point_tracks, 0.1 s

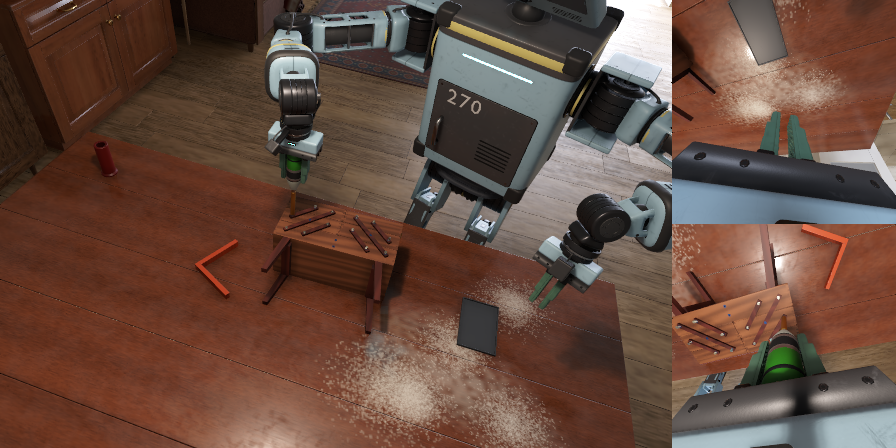R -97 -115 1099, -10 68 73, -95 -28 13, 37. L 418 154 967, -34 80 50, 68 58 -46, 12. Base. Camera 1019, 9 -68 -73
0: (295.0, 131.5, 1.011)
1: (304.8, 176.9, 1.095)
2: (281.7, 170.4, 1.103)
10: (573.4, 253.5, 0.907)
11: (545.7, 303.4, 0.960)
12: (532.1, 293.2, 0.975)
base: (0.000, 0.000, 0.000)

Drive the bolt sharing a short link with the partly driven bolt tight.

0: (295.0, 131.6, 1.011)
1: (297.3, 174.7, 1.098)
2: (289.2, 172.4, 1.101)
10: (573.3, 253.5, 0.907)
11: (545.6, 303.3, 0.960)
12: (532.0, 293.2, 0.975)
